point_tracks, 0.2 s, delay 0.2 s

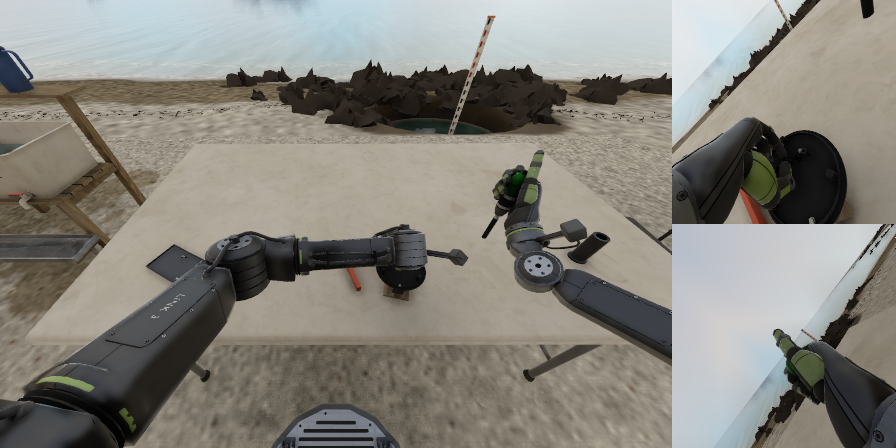R 342 -115 520, -54 -72 43, 84 -51 20, 0, tips 68 94 80, 22 47 83, 6 36 71, -12 35 71, -28 43 74. L 167 99 646, 1 66 75, -19 74 -64, 1, tips 18 -34 106, 19 -56 108, 7 -45 65, -10 -42 57, -21 -41 52. Base. Head 0 45. Camera 591, 0 -71 -71
0: (541.5, 208.6, 0.469)
1: (487.9, 172.9, 0.518)
2: (494.3, 168.6, 0.522)
3: (0.068, 0.094, 0.080)
4: (0.022, 0.047, 0.083)
5: (0.006, 0.036, 0.071)
6: (-0.012, 0.035, 0.071)
7: (-0.028, 0.043, 0.074)
10: (405.9, 231.6, 0.556)
11: (396.4, 262.7, 0.639)
12: (396.6, 256.2, 0.653)
13: (0.018, -0.034, 0.106)
14: (0.019, -0.056, 0.108)
15: (0.007, -0.045, 0.065)
16: (-0.010, -0.042, 0.057)
17: (-0.021, -0.041, 0.052)
base: (0.000, 0.000, 0.000)
head: (0.001, 0.786)

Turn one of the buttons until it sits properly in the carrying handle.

0: (541.7, 208.3, 0.468)
1: (487.8, 172.7, 0.518)
2: (494.2, 168.4, 0.522)
3: (0.064, 0.096, 0.080)
4: (0.022, 0.047, 0.081)
5: (0.005, 0.038, 0.070)
6: (-0.012, 0.036, 0.068)
7: (-0.028, 0.043, 0.072)
10: (406.2, 232.4, 0.553)
11: (396.6, 263.3, 0.637)
12: (396.8, 257.1, 0.650)
13: (0.019, -0.038, 0.104)
14: (0.020, -0.052, 0.105)
16: (-0.010, -0.042, 0.058)
